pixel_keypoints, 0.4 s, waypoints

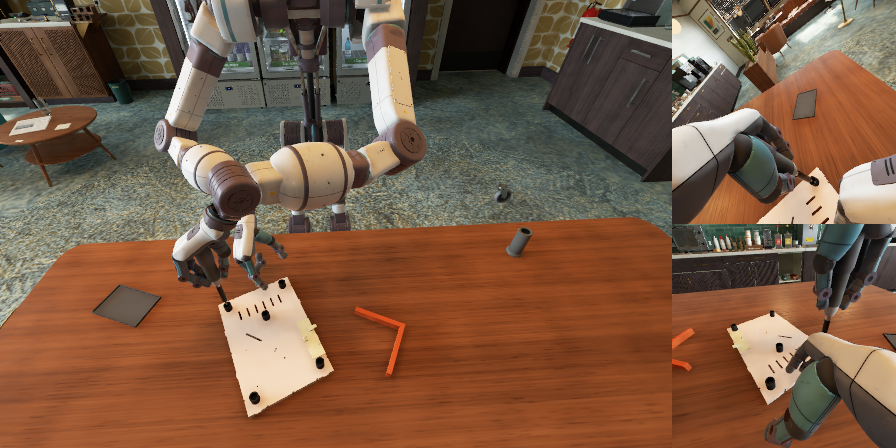R -181 128 862, 53 69 50, -38 72 -58, 60, tips 21 3 153, 21 113 154, 8 54 93. L -290 120 709, 9 77 64, 95 -26 18, 19, tips 22 -36 153, 35 -76 154, 9 -74 154. Base. Camera 1487, -2 -73 -68

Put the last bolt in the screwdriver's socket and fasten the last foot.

R408524500444547503428585497t500500500i500501500m500500500 L358523509382576506372580510t506467488i495525489m499510495 B500500500
